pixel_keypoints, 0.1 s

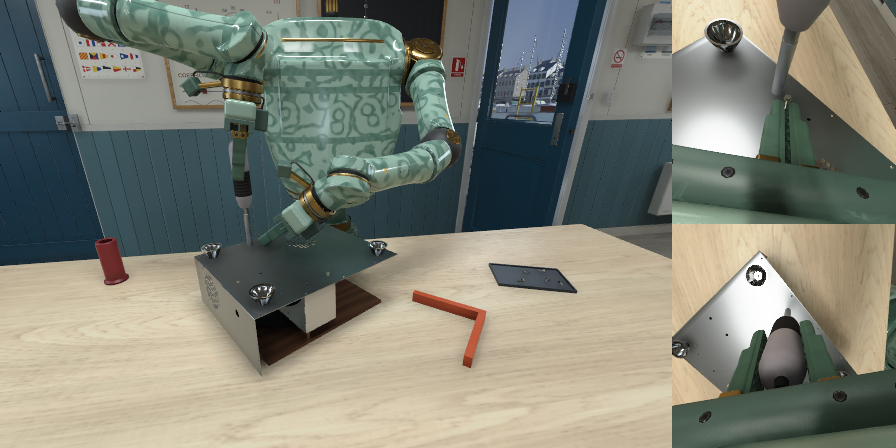R -178 -96 575, -15 94 31, -23 -34 91, 31. L -137 29 623, -76 50 42, 28 -33 90, 2. Base. Camera 364, -1 -94 -35

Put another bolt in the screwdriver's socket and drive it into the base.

R404312487402420499403414484 L474483510434529507431533516 B500500500
